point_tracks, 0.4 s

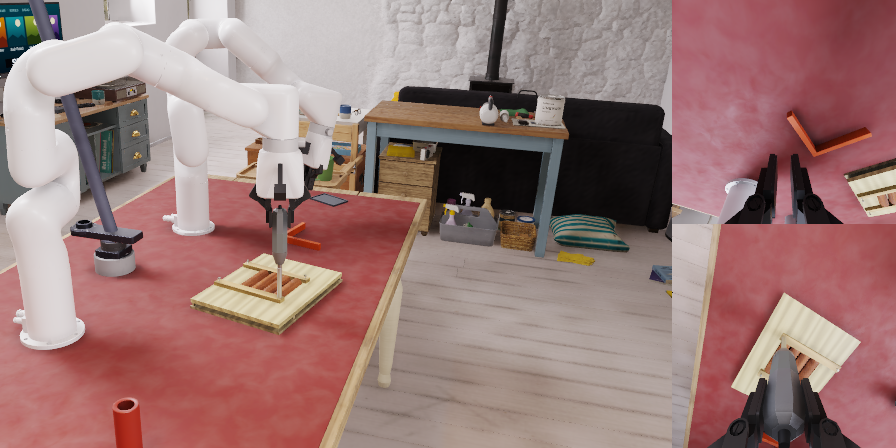R -123 -19 1399, -4 94 34, -100 -1 -9, 33. L -86 -132 1948, -26 94 21, 53 32 -79, 13. Camera 713, 4 -94 -35
0: (279.4, 161.5, 1.358)
1: (291.0, 214.5, 1.402)
2: (266.9, 214.3, 1.397)
10: (316.6, 142.1, 1.923)
11: (309.5, 181.5, 1.935)
12: (304.2, 178.6, 1.961)

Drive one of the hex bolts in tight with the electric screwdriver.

0: (279.0, 163.9, 1.360)
1: (287.6, 216.7, 1.403)
2: (269.4, 216.5, 1.400)
10: (316.6, 142.1, 1.923)
11: (309.5, 181.5, 1.935)
12: (304.1, 178.6, 1.961)
